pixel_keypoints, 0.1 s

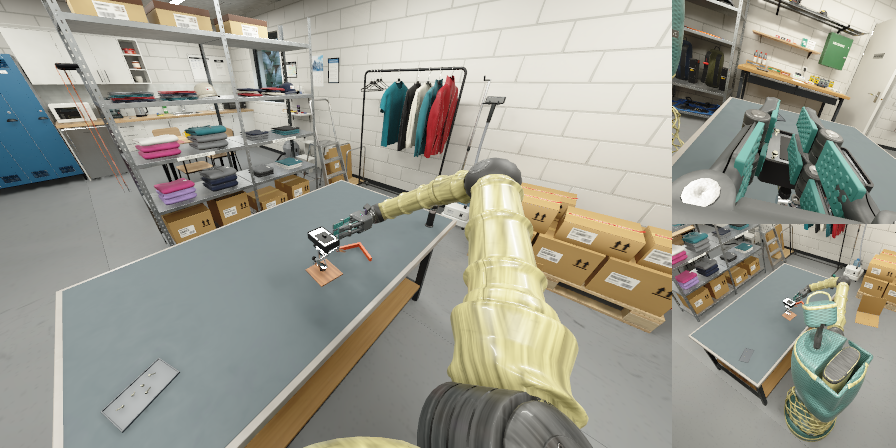R 14 24 860, -77 32 -56, -64 -41 65, 21. Base. Head -37 32. Camera 721, 0 -84 -54

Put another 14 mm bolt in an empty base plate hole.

R524494499507512495498504503 B500500500
